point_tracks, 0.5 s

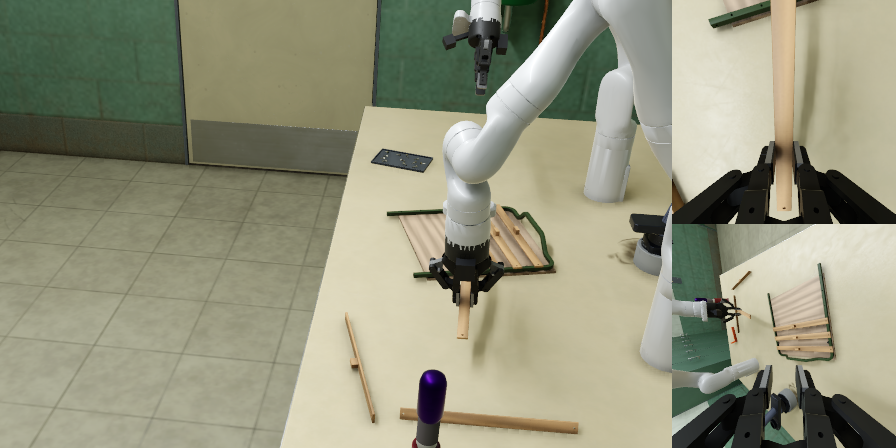R 336 -328 1830, -10 95 -28, 6 29 96, 26. L 232 125 1421, 8 77 64, 98 6 -18, 18. Camera 884, 3 -88 -48
0: (483.3, 34.9, 1.864)
1: (481.9, 76.4, 1.808)
2: (479.5, 85.5, 1.852)
10: (466.2, 242.7, 1.345)
11: (474.9, 293.6, 1.418)
12: (453.7, 292.1, 1.425)

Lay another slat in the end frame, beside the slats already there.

0: (483.3, 34.9, 1.864)
1: (481.9, 76.3, 1.808)
2: (479.5, 85.5, 1.852)
10: (467.5, 231.9, 1.363)
11: (472.2, 268.0, 1.460)
12: (461.4, 269.9, 1.460)
